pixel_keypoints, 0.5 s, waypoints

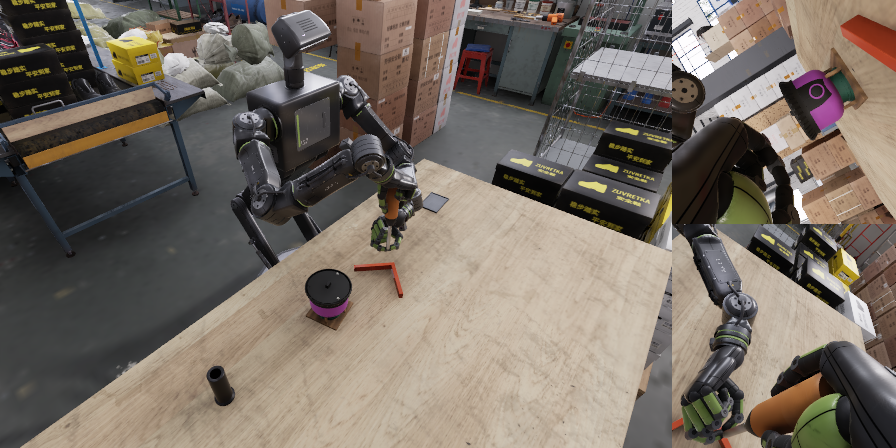R 148 -48 971, 2 77 64, 81 -39 44, 28, tips 15 24 124, 24 67 125, 6 67 125, -10 43 56, -21 41 51. L 149 78 1067, 4 74 -67, 100 -1 5, 0, tips 18 -39 106, 20 -52 108, 6 -45 64, -10 -42 58, -22 -42 52. Base. Camera 884, -1 -77 -64

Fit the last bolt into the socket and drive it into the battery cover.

R560412500550473506561469494t502521494i498490497m500489496r500500500l501499501 L545493500t499496498i500503498m500500500r500500500l501501500 B500501500
